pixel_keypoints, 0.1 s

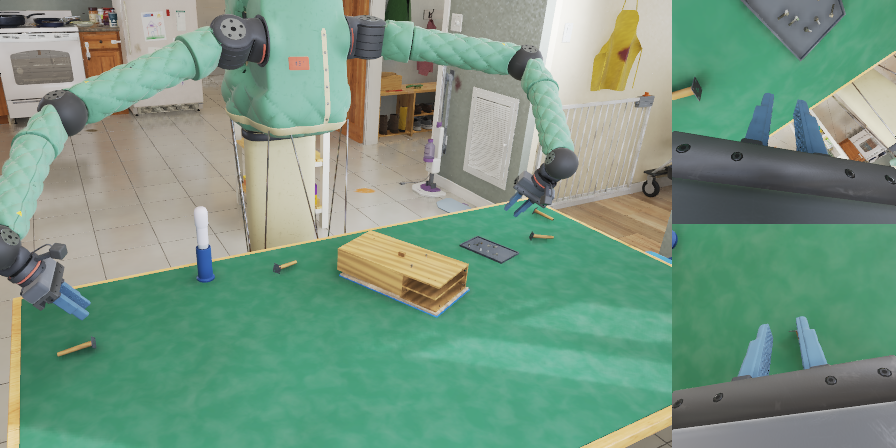R -536 178 1182, 55 64 54, 29 46 -84, 28. L 536 -44 1700, -44 60 67, -83 -55 -6, 24. Base. Camera 766, 2 -91 -42

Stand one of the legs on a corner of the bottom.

R183600492234635495233657491 L711437521678467521689476525 B500500500
